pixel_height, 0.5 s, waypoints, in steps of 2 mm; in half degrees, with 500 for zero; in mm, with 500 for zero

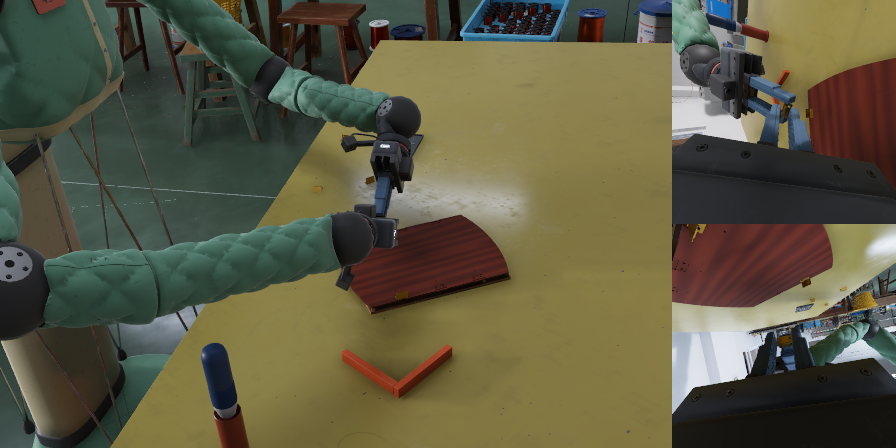R 7 756 1172, 25 46 85, -96 0 28, 22. L 14 743 1197, -25 49 -83, 13 87 47, 13. Camera 1655, -5 54 84, 100 9 0

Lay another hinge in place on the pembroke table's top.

R376224449500500500478 L379211456500500500487
